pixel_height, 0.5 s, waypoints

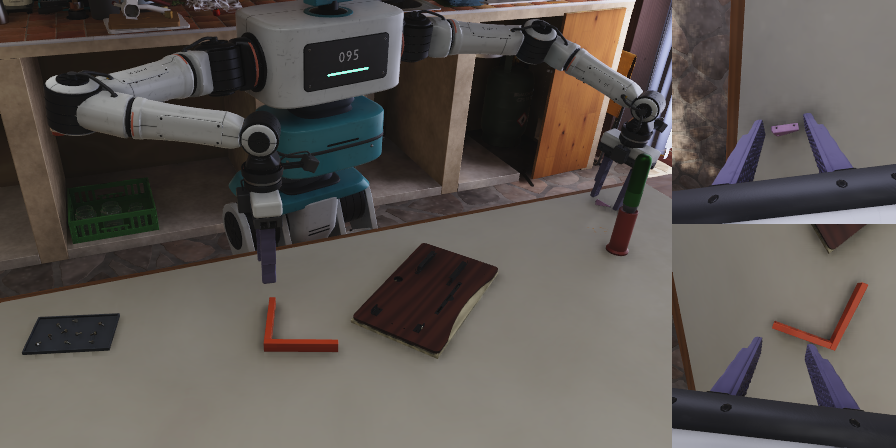R -114 661 941, 0 100 0, 22 0 -98, 60. L 702 754 1392, -8 99 11, 61 14 -78, 55. Base. Camera 774, 1 52 85, 100 -2 0

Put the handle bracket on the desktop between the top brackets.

L605198017500500500492 B500500500
